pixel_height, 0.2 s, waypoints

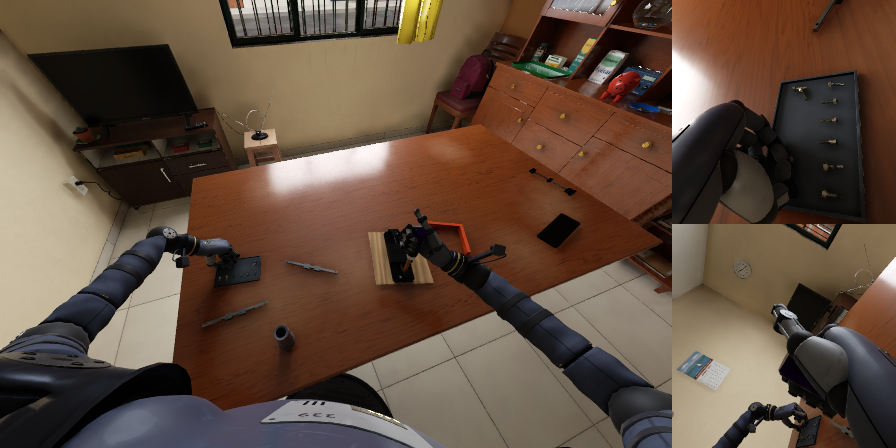R 160 452 328, -95 -25 -19, -18 -6 98, 0, tips 64 97 78, 21 40 83, 5 37 78, -11 35 73, -28 41 73. L -374 696 388, 8 98 -17, -77 -4 -63, 0, tips 18 -40 105, 19 -54 107, 7 -44 67, -10 -42 59, -22 -41 54. Base. Head 9 50. Camera 694, 0 77 64, 100 0 0

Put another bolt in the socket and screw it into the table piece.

R399239243499500500500t500499502i501501494m500502494r500501495l500500498 L227263014500500500501t501496498i501504498m500499498r500500500l500499499 B500500500 E500500
